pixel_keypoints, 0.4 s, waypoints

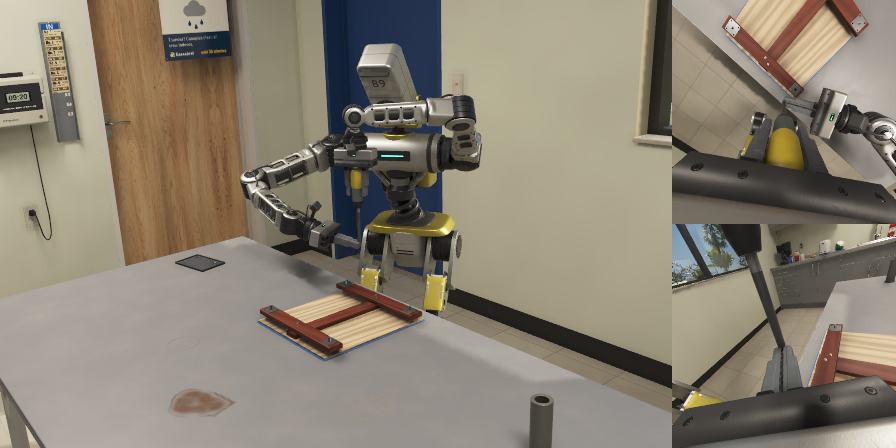R 56 57 1973, 91 28 -30, -38 29 -88, 2. L 59 -90 1927, 5 96 27, -92 -6 38, 34. Base. Camera 1529, -5 -96 -29

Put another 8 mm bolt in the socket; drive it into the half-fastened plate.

R481510500521525503516531497 L518387500517450497523450504 B500500500
